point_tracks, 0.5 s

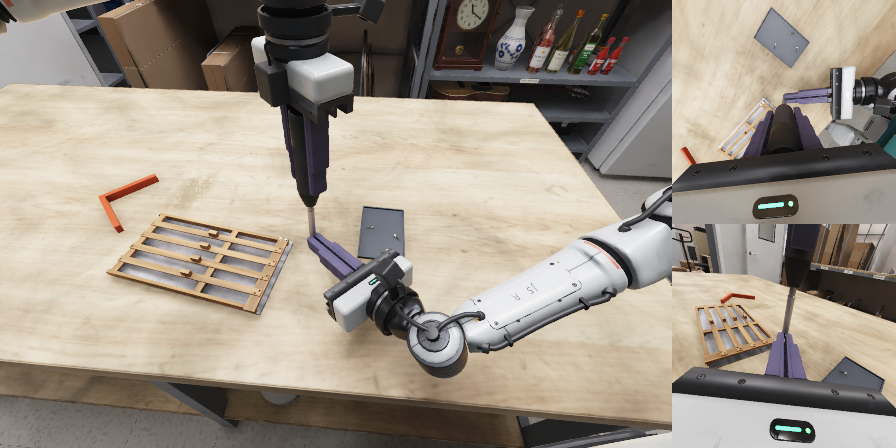R -34 34 527, -59 -42 69, 79 -45 41, 3. L -40 -68 428, -1 67 74, 61 59 -53, 36. Base. Camera 500, 0 -67 -74
0: (360.0, 279.2, 0.444)
1: (310.6, 245.1, 0.522)
2: (321.1, 239.0, 0.531)
10: (300.8, 93.1, 0.339)
11: (318.8, 186.2, 0.413)
12: (296.9, 166.3, 0.443)
base: (0.000, 0.000, 0.000)

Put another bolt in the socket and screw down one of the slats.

0: (359.8, 288.4, 0.461)
1: (309.6, 245.2, 0.523)
2: (321.3, 238.4, 0.533)
10: (301.1, 99.0, 0.342)
11: (316.9, 188.7, 0.419)
12: (299.0, 172.2, 0.443)
